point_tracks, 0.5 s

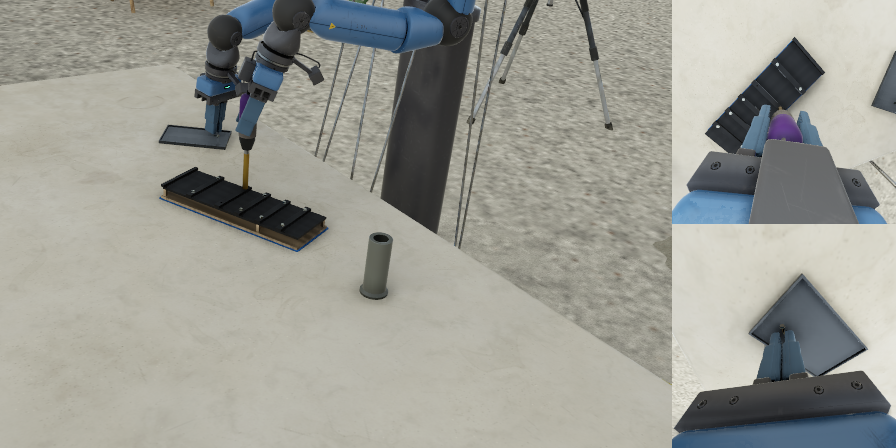R -278 -222 1825, -19 82 54, -62 32 -72, 6. L -169 -188 1490, -43 81 41, -9 -48 87, 37. Base. Camera 735, 9 -87 -48
0: (218.7, 76.5, 1.761)
1: (216.8, 123.8, 1.835)
2: (208.5, 126.5, 1.816)
10: (269.6, 64.3, 1.442)
11: (244.2, 116.1, 1.515)
12: (243.9, 127.7, 1.465)
base: (0.000, 0.000, 0.000)

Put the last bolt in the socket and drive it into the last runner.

0: (218.6, 81.8, 1.765)
1: (216.9, 128.7, 1.839)
2: (208.1, 131.7, 1.819)
10: (269.5, 66.7, 1.444)
11: (244.0, 119.2, 1.513)
12: (243.8, 128.9, 1.472)
